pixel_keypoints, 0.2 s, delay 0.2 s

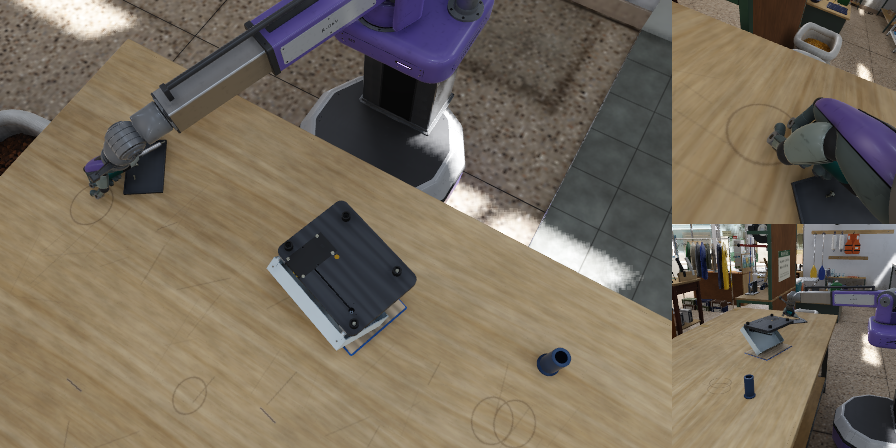R -557 -69 1443, -4 73 68, -83 -40 39, 0, tips 36 65 103, 18 32 74, 6 29 74, -8 26 68, -19 27 69. Base. Camera 1300, -2 -39 -92

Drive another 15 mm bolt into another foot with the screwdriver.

R260396496272455500266450499t499501499i500499499m500500500r500501497l502499483 B500500500
